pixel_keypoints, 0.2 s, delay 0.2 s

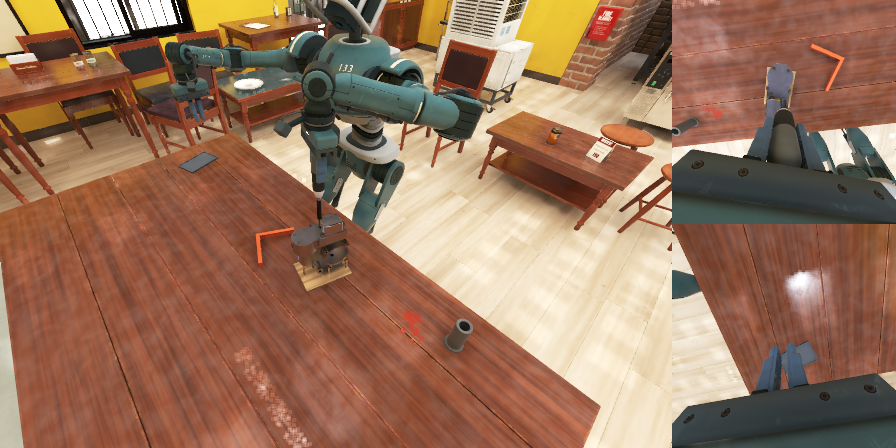R -498 -389 1096, 0 72 69, -75 46 -48, 10. L -43 -121 719, -5 73 68, -37 -65 66, 30. Base. Camera 766, 1 -72 -70

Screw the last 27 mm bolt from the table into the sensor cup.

R352288500 L480356508480423493482430521 B500500500
